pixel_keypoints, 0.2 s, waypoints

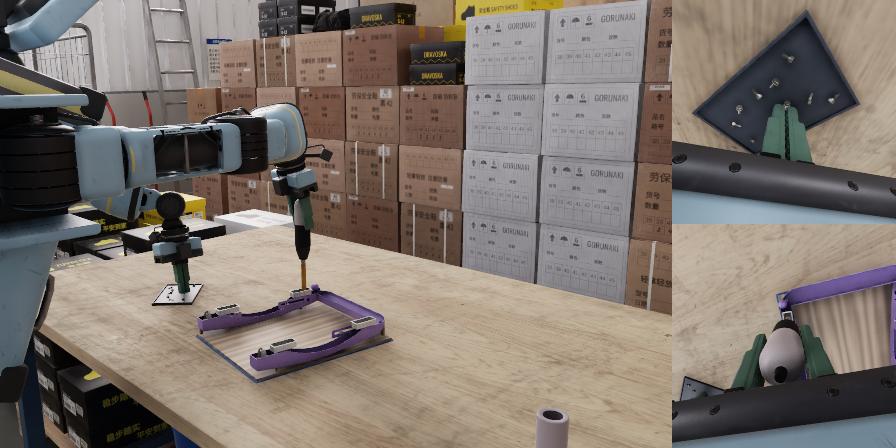R -72 -5 1429, 19 92 33, 57 17 -80, 35. L -380 160 1610, 13 99 9, 77 -16 62, 2. Base. Camera 514, -2 -98 -22

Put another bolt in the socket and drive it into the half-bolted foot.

R455421501464496491469498511 L341523500351594499345595502 B500500500
